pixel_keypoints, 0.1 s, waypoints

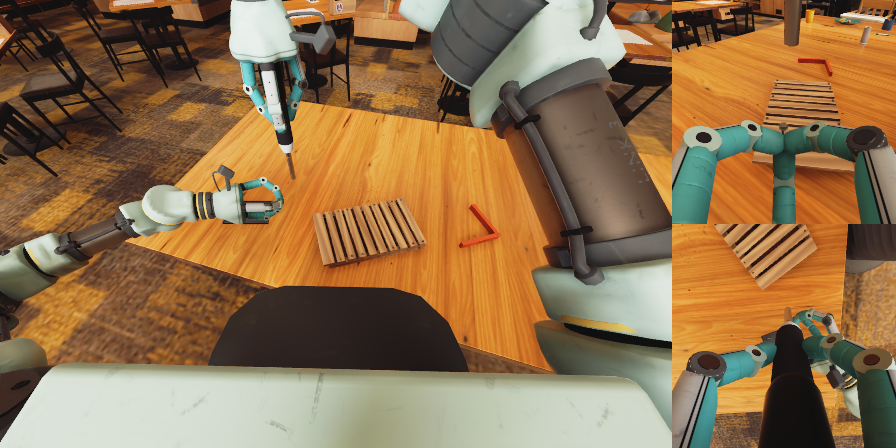R -96 -188 390, 1 58 82, -79 50 -35, 21, tips 0 -15 146, 22 13 146, -13 9 146. L -129 -58 547, 92 -11 37, 38 33 -86, 0, tips 0 7 133, 7 -4 133, -7 -4 133. Base. Camera 592, 0 -59 -81

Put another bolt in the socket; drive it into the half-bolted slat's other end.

R423217533448339519435347533t502518491i473484483m522492487 L406467523458458495457455495t500497498i495504496m506503496 B500500500
